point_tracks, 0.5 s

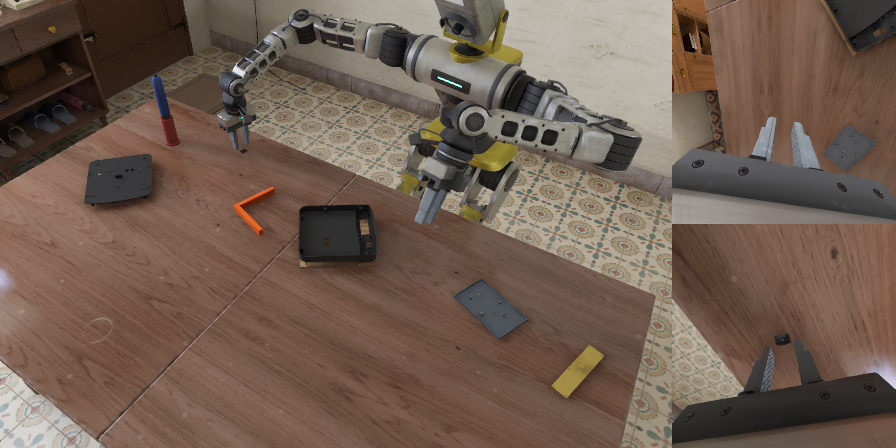R -306 -261 1627, -1 71 70, -70 50 -51, 30. L 180 -14 1013, -34 87 35, 62 -7 78, 23. Base. Camera 1748, 1 -71 -70
0: (235.1, 109.6, 1.543)
1: (246.2, 138.8, 1.640)
2: (233.8, 145.2, 1.615)
10: (449.8, 161.3, 0.972)
11: (429.7, 215.5, 1.030)
12: (419.3, 216.6, 0.997)
base: (0.000, 0.000, 0.000)

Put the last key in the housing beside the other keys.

0: (235.6, 113.6, 1.555)
1: (246.3, 142.6, 1.652)
2: (233.9, 148.9, 1.626)
10: (449.8, 161.2, 0.972)
11: (429.7, 215.4, 1.030)
12: (419.4, 216.5, 0.997)
